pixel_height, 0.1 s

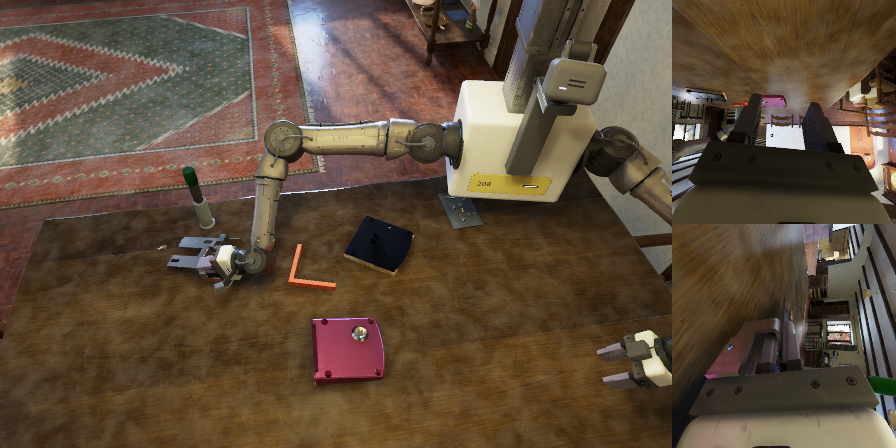R -384 1046 714, -96 27 11, -26 -96 8, 3. L 565 938 369, -64 77 6, -20 -9 -98, 52. Base. Camera 1095, -1 77 63, 100 1 0

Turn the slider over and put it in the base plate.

R211269049501505501497 L609368157 B500500500
